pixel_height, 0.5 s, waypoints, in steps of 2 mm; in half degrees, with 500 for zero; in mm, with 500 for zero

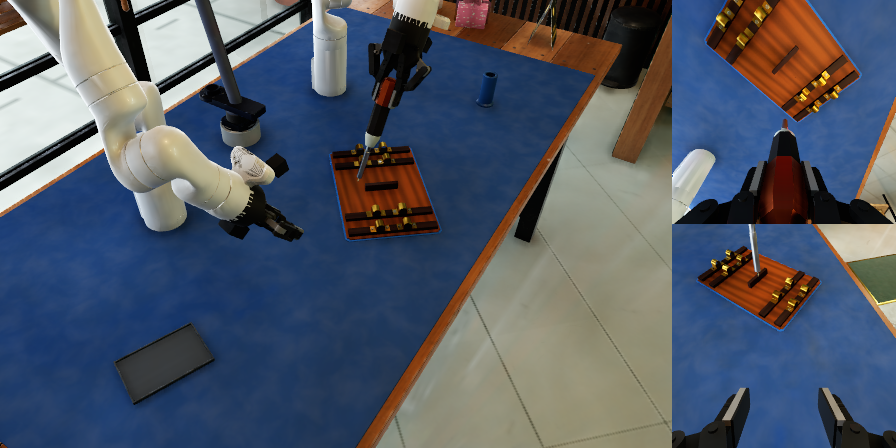R -96 690 717, 47 78 42, 67 0 -74, 60. L 101 576 964, -29 92 -26, 78 7 -62, 30. Camera 1617, 0 70 72, 100 0 0

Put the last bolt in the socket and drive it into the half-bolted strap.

R257217479501499500499 L392071517501564472470
